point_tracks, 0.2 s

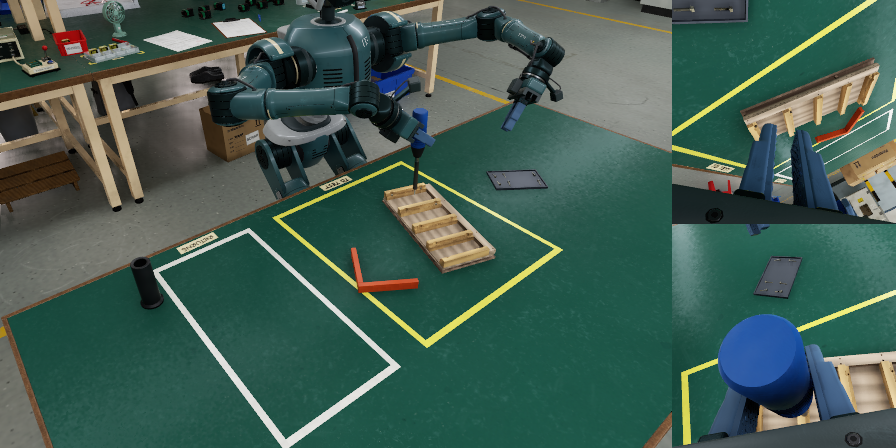R 204 -203 1174, 70 26 67, 47 53 -70, 35. L 451 -258 1320, -46 88 12, 1 14 -99, 14. Base. Camera 1535, -1 -80 -60
0: (390.2, 115.5, 1.094)
1: (415.5, 131.3, 1.193)
2: (429.6, 140.9, 1.154)
10: (530.0, 83.2, 1.305)
11: (509.0, 124.4, 1.303)
12: (504.5, 125.1, 1.337)
base: (0.000, 0.000, 0.000)

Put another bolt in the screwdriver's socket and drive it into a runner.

0: (384.4, 124.6, 1.103)
1: (413.3, 143.8, 1.191)
2: (418.6, 147.6, 1.176)
10: (531.4, 84.2, 1.313)
11: (510.6, 127.4, 1.329)
12: (511.1, 128.0, 1.361)
